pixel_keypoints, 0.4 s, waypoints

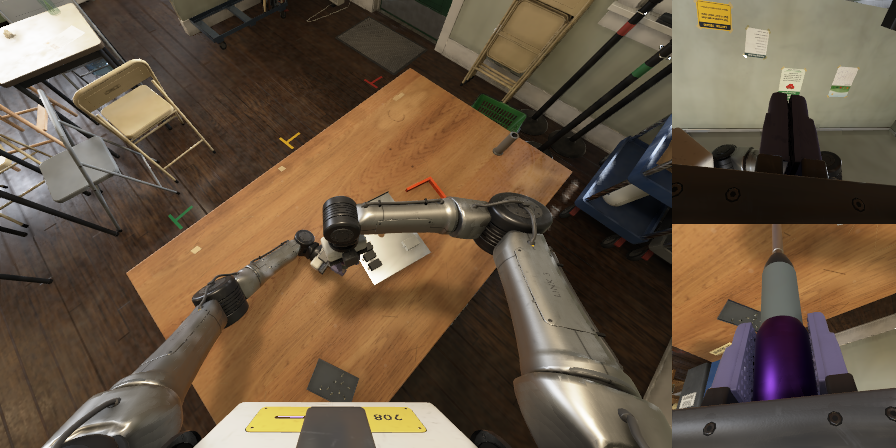R 26 94 585, 10 59 80, 93 -35 14, 36. L 21 166 782, 81 56 -15, 58 -76 30, 1. Base. Head 0 69. Camera 883, 0 -36 -93

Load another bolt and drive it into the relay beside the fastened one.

R506515500505554505513549496 L478540500509563504501576496
